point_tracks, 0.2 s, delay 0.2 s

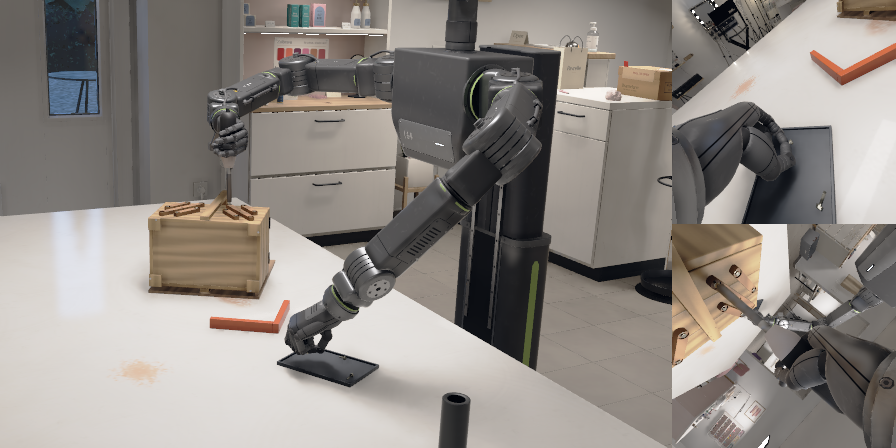R -246 -152 1808, -41 41 -81, 90 30 -31, 0, tips 13 39 102, 16 47 104, 5 28 97, -11 39 103, -24 40 92. L -50 226 1501, -4 88 47, 100 3 4, 0, tips 16 -34 90, 16 -45 91, 5 -37 53, -8 -36 47, -18 -35 42. Base. Camera 622, 4 -97 -26
0: (245.5, 131.6, 1.905)
1: (212.8, 148.9, 1.811)
2: (221.0, 151.5, 1.805)
3: (0.013, 0.039, 0.102)
4: (0.016, 0.047, 0.104)
5: (0.005, 0.028, 0.097)
6: (-0.011, 0.039, 0.103)
7: (-0.024, 0.040, 0.092)
10: (307.8, 295.5, 1.445)
11: (311.6, 354.0, 1.502)
12: (300.1, 353.7, 1.501)
13: (0.016, -0.034, 0.090)
14: (0.016, -0.045, 0.091)
15: (0.005, -0.037, 0.053)
16: (-0.008, -0.036, 0.047)
17: (-0.018, -0.035, 0.042)
base: (0.000, 0.000, 0.000)

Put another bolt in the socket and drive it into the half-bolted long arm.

0: (245.5, 131.1, 1.905)
1: (212.8, 148.7, 1.811)
2: (221.1, 151.2, 1.805)
3: (0.011, 0.050, 0.098)
4: (0.016, 0.038, 0.101)
5: (0.005, 0.027, 0.096)
7: (-0.023, 0.038, 0.091)
10: (311.2, 295.4, 1.445)
11: (311.9, 353.7, 1.503)
12: (300.4, 354.3, 1.498)
13: (0.016, -0.039, 0.087)
14: (0.017, -0.040, 0.088)
16: (-0.009, -0.035, 0.047)
17: (-0.018, -0.035, 0.043)
